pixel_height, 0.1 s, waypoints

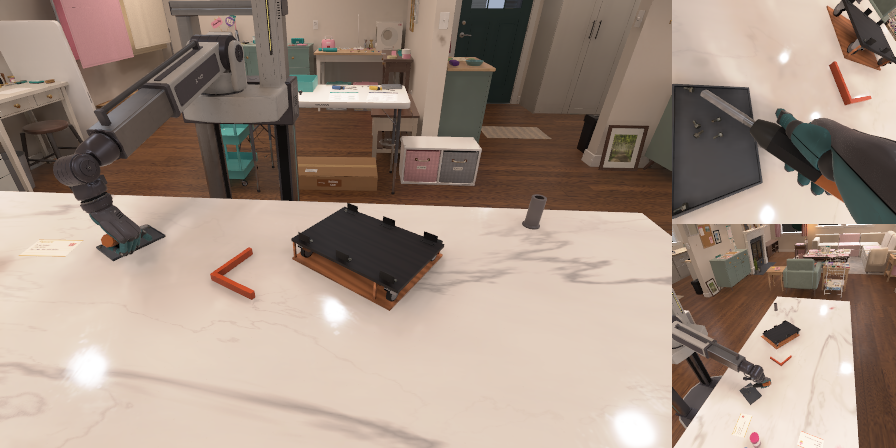R -554 546 761, -39 92 -10, 92 39 3, 0, tips 65 96 79, 21 41 86, 5 34 79, -11 32 74, -28 39 72. Base. Camera 573, 0 52 86, 100 1 0

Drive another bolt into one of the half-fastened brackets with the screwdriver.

R128252031501479500500t499500501i500498494m500499493r500500496l500500498 B499501500
